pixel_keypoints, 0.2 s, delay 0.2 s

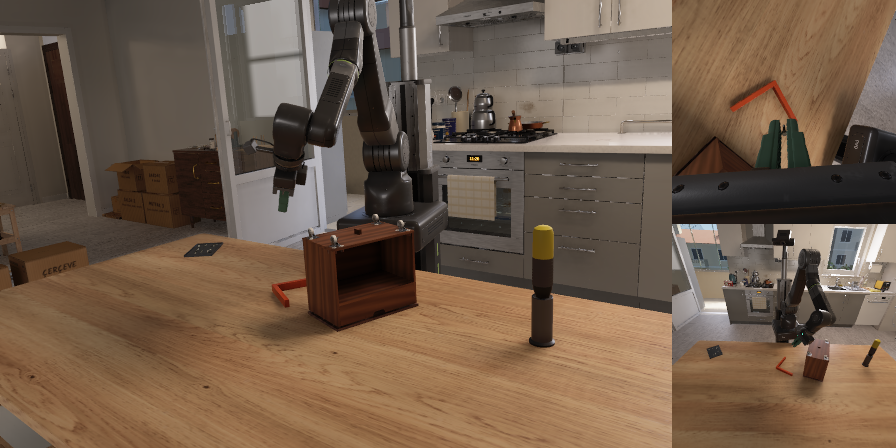R -124 -45 1333, -14 74 66, 6 -66 75, 6. Base. Camera 503, -7 -97 -23

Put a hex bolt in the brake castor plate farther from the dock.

R459403457461477450461471448 B500500500
